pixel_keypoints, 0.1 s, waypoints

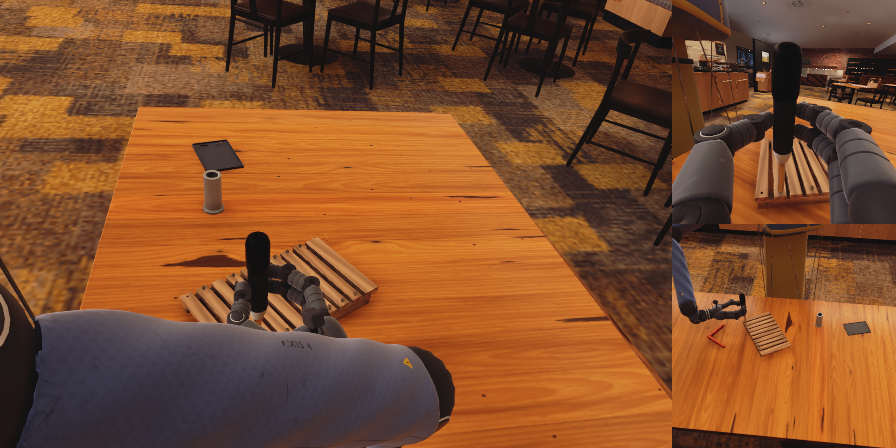R -108 90 769, -55 -55 63, 83 -26 49, 23, tips 0 -23 176, 15 22 178, -15 22 178. Base. Camera 708, 10 -81 -58

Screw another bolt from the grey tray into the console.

R466679500414599506431590496t500522492i500482494m500483494 B500500499
